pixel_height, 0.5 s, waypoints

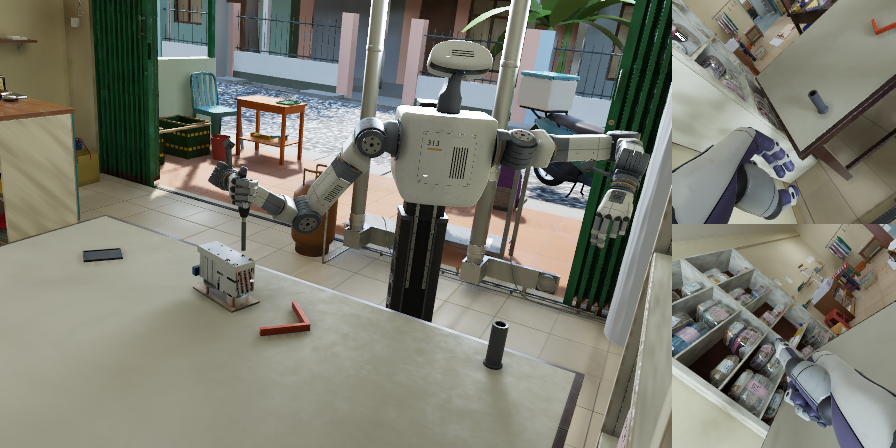R -146 440 1468, 92 -3 -38, -38 -6 -92, 0, tips 64 96 79, 22 36 69, 5 31 64, -11 34 69, -28 42 75. L 732 494 1416, 0 100 0, 56 0 83, 16, tips 15 -31 124, 23 -62 125, 6 -62 125, -10 -40 66, -21 -39 60. Base. Camera 778, 3 34 94, 100 -9 0

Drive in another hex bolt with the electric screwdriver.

R265191325501500501500t499501500i500502496m500503495r500502497l500500498 L599240283500500500501t500501500i500500500m500500500r500500500l500500500 B500500500
